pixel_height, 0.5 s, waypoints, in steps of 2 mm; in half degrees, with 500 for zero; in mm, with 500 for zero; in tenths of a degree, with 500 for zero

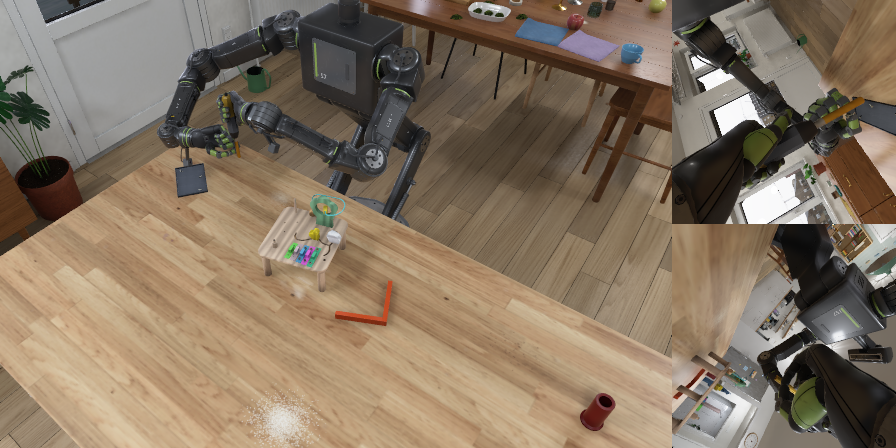R -332 960 1240, 59 -5 -81, 81 -1 59, 0, tips 17 40 106, 19 53 108, 7 44 69, -10 41 61, -21 40 56. L -360 836 1241, -95 30 7, -10 -8 -99, 0, tips 65 -96 79, 21 -31 74, 5 -28 61, -11 -28 56, -27 -35 65. Base. Camera 1890, -1 71 70, 100 2 0

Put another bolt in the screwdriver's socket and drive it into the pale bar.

R237161453515517509500t500501500i500498499m500500499l500500500 L212120527500471500500t499500501i500500496m500499498r500499497l500499498 B500500500
